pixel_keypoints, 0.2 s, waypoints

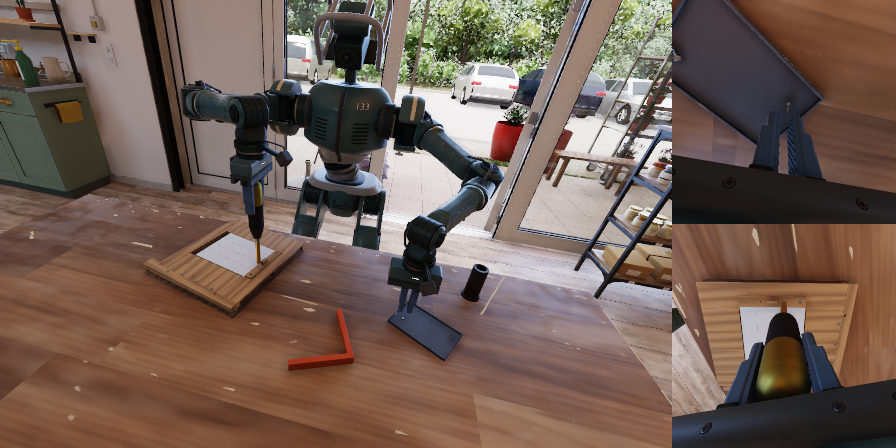R -191 -44 715, -9 85 51, -22 48 -85, 36. L 167 197 733, -8 86 51, -97 -18 14, 10. Base. Camera 563, 8 -86 -51

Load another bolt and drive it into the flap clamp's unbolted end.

R416397499420468478417473520 L578567509562624507571627509
